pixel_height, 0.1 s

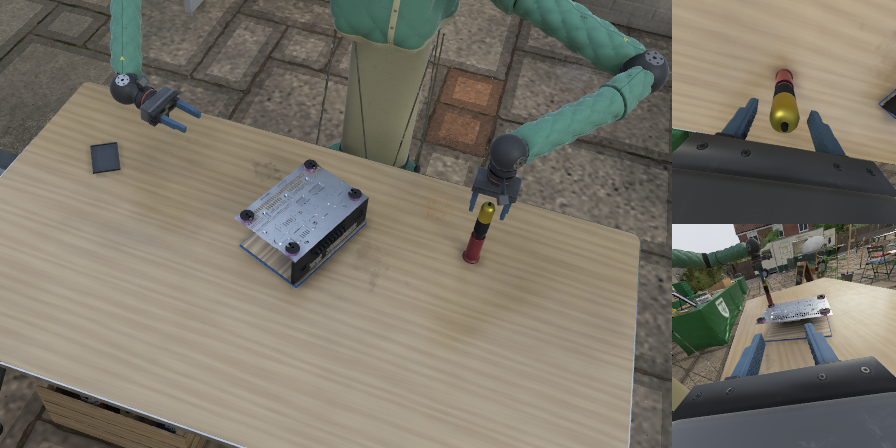R -302 1338 1451, 88 9 -47, -47 1 -88, 56. L 488 1359 1198, 0 100 0, -95 0 31, 70. Base. Camera 1554, 6 77 64, 100 -7 0

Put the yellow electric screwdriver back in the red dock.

R188120216 L491199236500500500500 B500500500
